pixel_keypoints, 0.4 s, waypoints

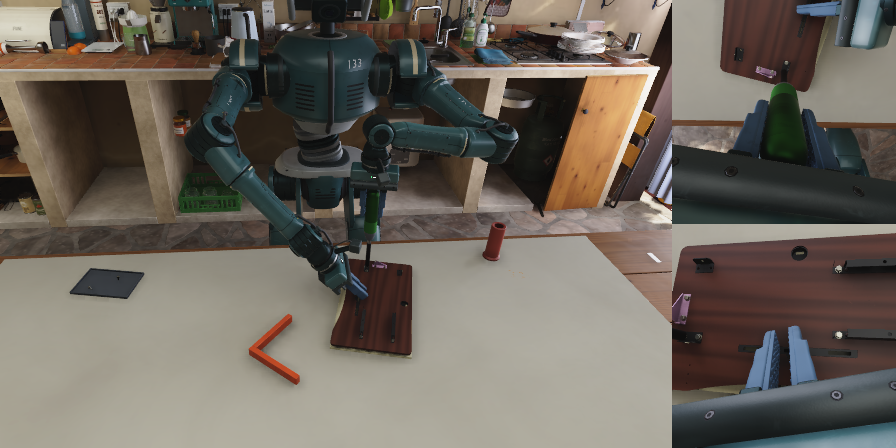R 62 166 1116, 63 61 48, 10 55 -83, 12. L 88 -32 1122, -3 83 55, -99 -8 8, 32. Base. Camera 1543, 2 -83 -55

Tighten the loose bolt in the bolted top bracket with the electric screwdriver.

R493557500 L538416502530481501538482503 B500500500
